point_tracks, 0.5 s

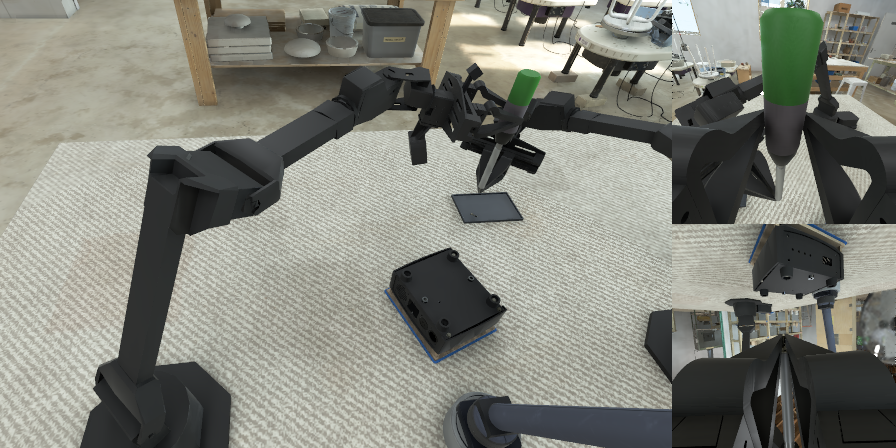R 274 -72 699, -52 79 -33, 84 42 -34, 2. L 274 -168 585, 98 17 13, -3 72 -69, 32. Camera 625, 5 -68 -73
0: (505.2, 139.0, 0.739)
1: (475.8, 182.4, 0.703)
2: (487.1, 186.8, 0.696)
10: (437.8, 99.1, 0.569)
11: (514.9, 124.4, 0.567)
12: (505.2, 107.3, 0.603)

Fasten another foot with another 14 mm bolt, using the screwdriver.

0: (504.8, 140.0, 0.740)
1: (475.7, 183.5, 0.704)
2: (486.4, 187.7, 0.697)
10: (438.2, 99.4, 0.569)
11: (514.7, 124.4, 0.569)
12: (505.8, 108.5, 0.602)
